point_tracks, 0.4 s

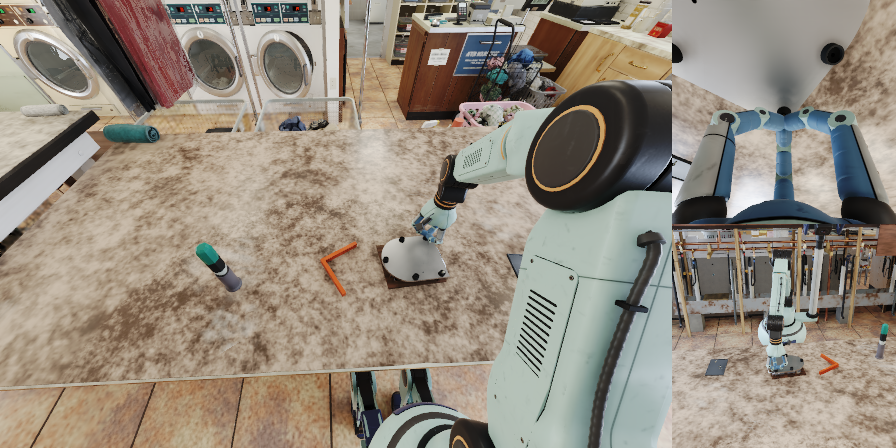R 291 37 716, 0 63 78, -16 -77 62, 0, tips 0 -6 132, 6 4 132, -6 3 132. Base. Camera 639, 0 -62 -78
0: (439.6, 209.1, 0.622)
1: (427.3, 237.1, 0.709)
2: (424.8, 232.1, 0.722)
3: (0.000, -0.006, 0.132)
4: (0.006, 0.004, 0.132)
5: (-0.006, 0.003, 0.132)
base: (0.000, 0.000, 0.000)

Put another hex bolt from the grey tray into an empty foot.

0: (439.6, 209.1, 0.622)
1: (427.5, 237.3, 0.709)
2: (424.6, 231.8, 0.723)
3: (0.000, -0.009, 0.132)
4: (0.008, 0.005, 0.132)
5: (-0.008, 0.004, 0.132)
